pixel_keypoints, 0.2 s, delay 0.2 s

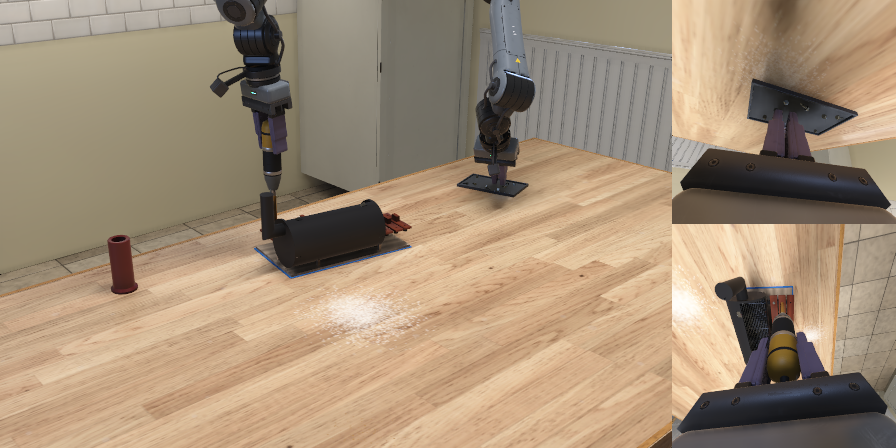R -121 -153 1499, 10 89 45, -64 -29 71, 36. L 392 -112 1887, 23 59 77, -92 -14 38, 8. Base. Camera 647, -1 -93 -38

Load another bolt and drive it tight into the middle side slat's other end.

R427290501440383509433379492 L658379500654428501668430499 B500500500
